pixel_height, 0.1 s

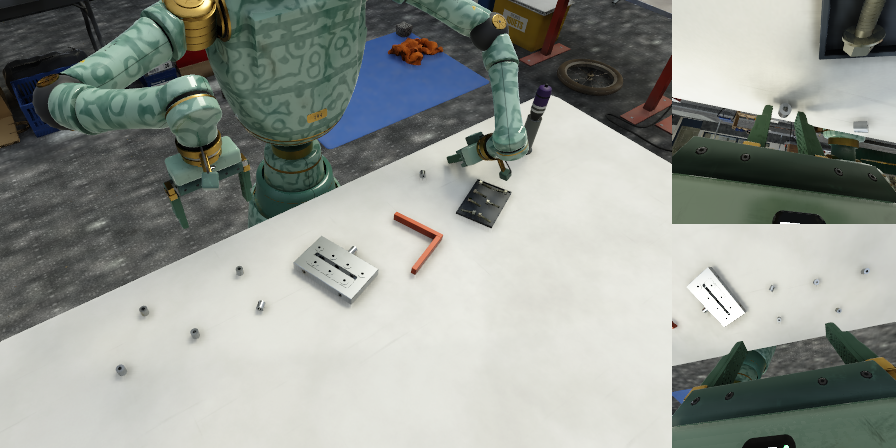R -212 621 609, 0 100 0, -83 0 -55, 110. L 340 889 1067, -39 71 59, -83 1 -56, 32. Base. Camera 911, 0 74 67, 100 0 0

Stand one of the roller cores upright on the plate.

R215205289500500500500 L456156020
